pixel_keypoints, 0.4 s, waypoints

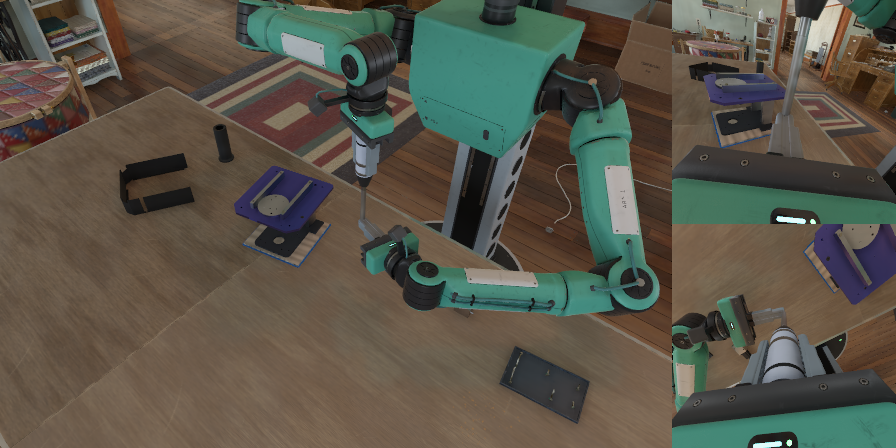R 55 -119 907, 2 70 71, -48 -62 62, 36. L 62 1 1015, -48 -54 69, 88 -35 34, 0. Base. Camera 883, -2 -71 -70

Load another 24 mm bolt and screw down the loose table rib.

R529323499534415502522396495 L559547500532496499524501499 B500500500
